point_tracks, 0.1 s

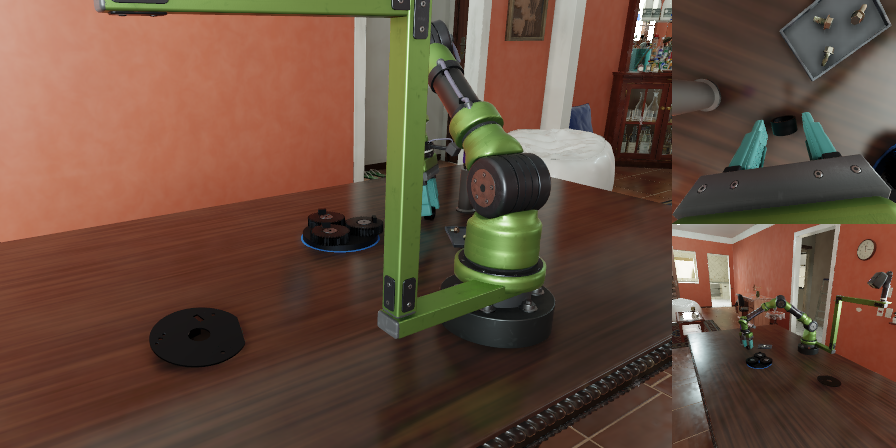R 223 -40 1281, 21 95 22, -45 30 -84, 50. Camera 1175, 0 -94 -33
0: (419.7, 157.0, 1.255)
1: (432.6, 202.4, 1.311)
2: (423.8, 210.3, 1.252)

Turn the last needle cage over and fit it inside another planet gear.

0: (410.8, 159.4, 1.266)
1: (431.3, 203.0, 1.313)
2: (422.4, 210.9, 1.254)
